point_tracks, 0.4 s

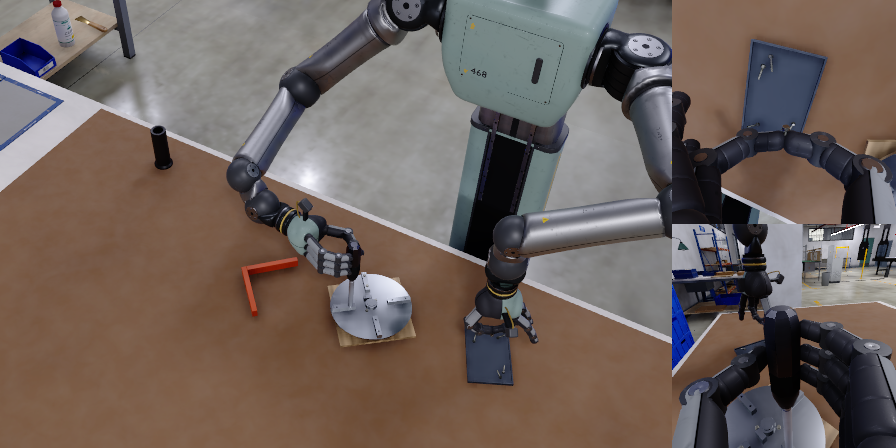R 30 68 1698, 81 46 -36, -58 56 -59, 23, tips 0 -21 145, 23 20 146, 0 19 146, -23 19 147. L 321 224 1691, 1 68 73, -100 6 -5, 0, tips 0 8 128, 23 -84 142, 0 -6 130, -23 -85 142. Base. Camera 1477, 2 -68 -73
0: (303.0, 229.2, 1.741)
1: (355.1, 249.8, 1.710)
2: (343.4, 261.9, 1.685)
3: (0.000, -0.021, 0.145)
4: (0.023, 0.020, 0.146)
5: (0.000, 0.019, 0.146)
6: (-0.023, 0.019, 0.147)
10: (498.5, 295.8, 1.603)
11: (485.6, 331.8, 1.691)
12: (495.2, 331.2, 1.692)
13: (0.000, 0.008, 0.128)
14: (0.023, -0.084, 0.142)
15: (0.000, -0.006, 0.130)
16: (-0.023, -0.085, 0.142)
base: (0.000, 0.000, 0.000)

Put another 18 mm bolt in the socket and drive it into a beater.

0: (302.9, 230.0, 1.744)
1: (352.8, 252.9, 1.710)
2: (345.3, 260.7, 1.693)
3: (0.000, 0.005, 0.134)
4: (0.023, 0.003, 0.139)
5: (0.000, 0.006, 0.141)
6: (-0.023, 0.004, 0.142)
10: (497.8, 312.1, 1.559)
11: (485.0, 350.3, 1.643)
12: (492.0, 344.8, 1.652)
13: (0.000, 0.006, 0.127)
14: (0.023, -0.085, 0.142)
15: (0.000, -0.002, 0.128)
16: (-0.023, -0.084, 0.142)
